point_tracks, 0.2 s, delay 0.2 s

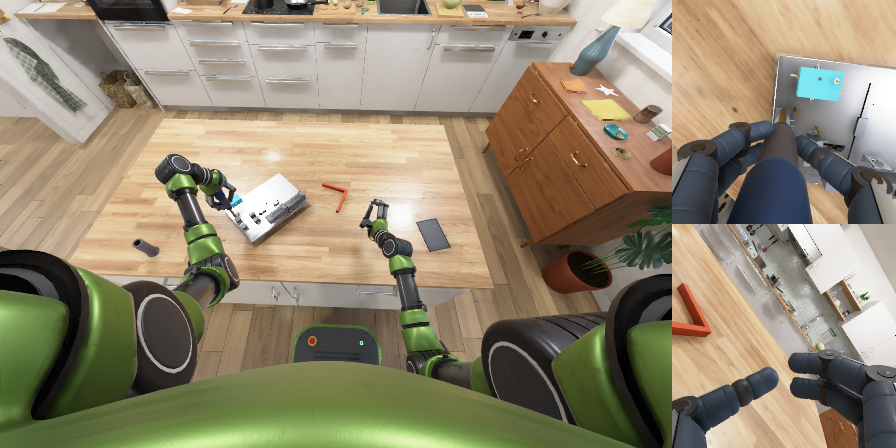R 146 -82 887, -8 -88 48, 50 -45 -74, 8, tips 0 -13 130, 12 12 130, -12 12 131. L -431 -86 876, -3 51 86, 70 -60 38, 18, tips 0 16 144, 12 -18 146, -12 -20 146. Base. Camera 877, 0 -50 -87
0: (376.9, 229.2, 0.830)
1: (369.6, 204.1, 0.898)
2: (373.9, 200.4, 0.877)
3: (0.000, -0.013, 0.130)
4: (0.012, 0.012, 0.130)
5: (-0.012, 0.012, 0.131)
10: (211.2, 180.5, 0.773)
11: (229.2, 198.3, 0.883)
12: (220.5, 203.8, 0.869)
13: (0.000, 0.016, 0.144)
14: (0.012, -0.018, 0.146)
15: (-0.012, -0.020, 0.146)
base: (0.000, 0.000, 0.000)

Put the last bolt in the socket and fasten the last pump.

0: (376.8, 229.1, 0.830)
1: (369.5, 204.0, 0.898)
2: (373.8, 200.4, 0.877)
3: (0.000, -0.013, 0.129)
10: (212.0, 181.8, 0.779)
11: (228.1, 200.4, 0.887)
12: (222.8, 203.8, 0.878)
13: (0.000, -0.013, 0.128)
14: (0.012, 0.005, 0.136)
15: (-0.012, 0.007, 0.135)
